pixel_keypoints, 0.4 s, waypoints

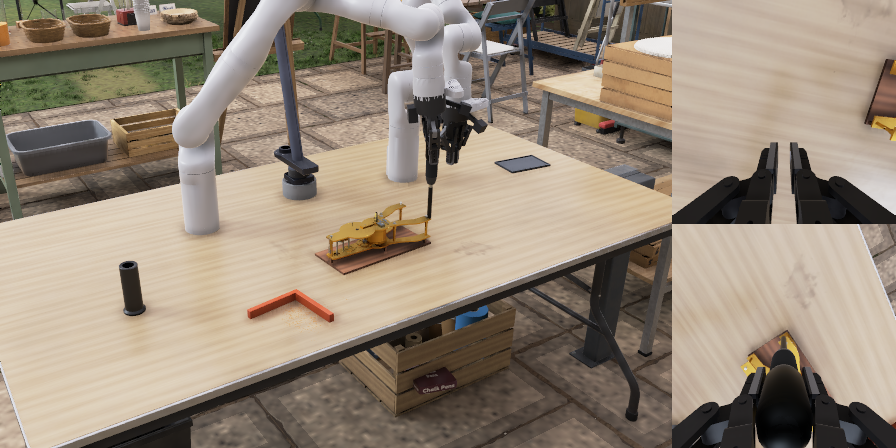R 232 -175 1794, 11 89 44, 3 44 -90, 34. L 312 -185 1991, 1 90 43, -73 30 -61, 11. Camera 876, -1 -90 -44

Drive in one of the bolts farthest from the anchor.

R592326502591393499594403504 L618331500
